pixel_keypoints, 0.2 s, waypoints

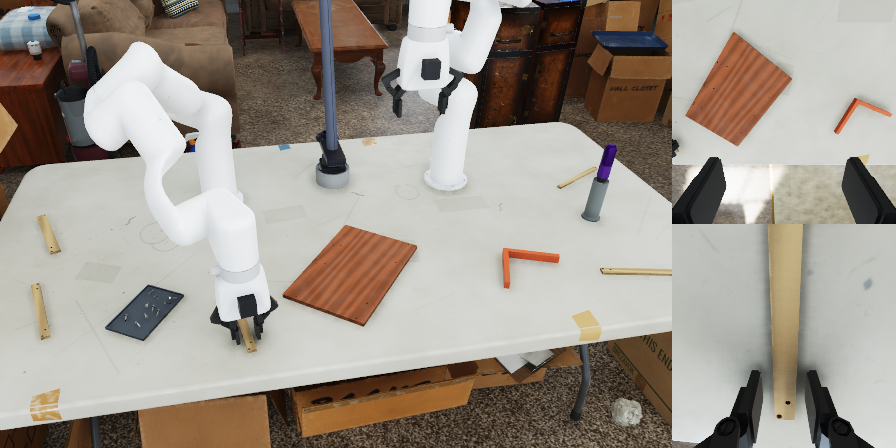R -181 213 1168, 0 83 56, 94 -19 29, 35. L 178 -245 1225, 0 83 56, 98 -10 15, 89. Camera 861, 0 -83 -56

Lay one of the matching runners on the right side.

R405588500406658505416654496 L587243500
